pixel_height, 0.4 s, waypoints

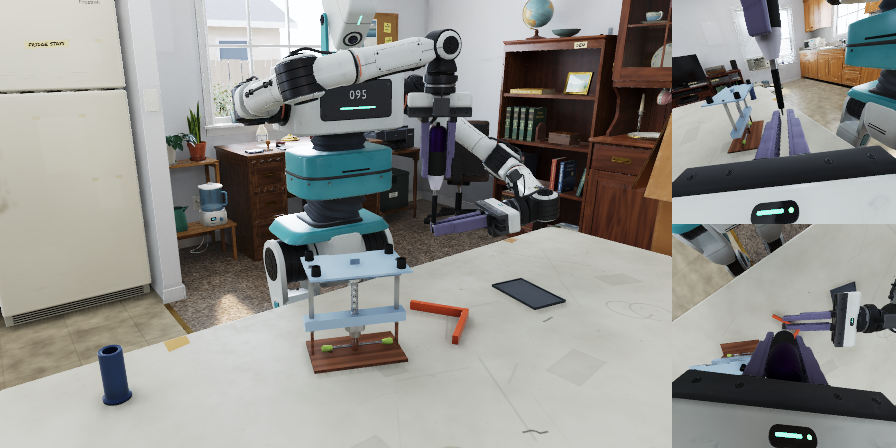R 213 221 1098, -1 100 0, 100 1 -7, 37. L 223 352 1103, -98 15 -15, -15 0 99, 12. Base. Camera 542, -1 29 96, 100 2 0

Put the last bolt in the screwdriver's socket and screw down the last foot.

R433163340500510500490 L449224195501500495500 B500500500
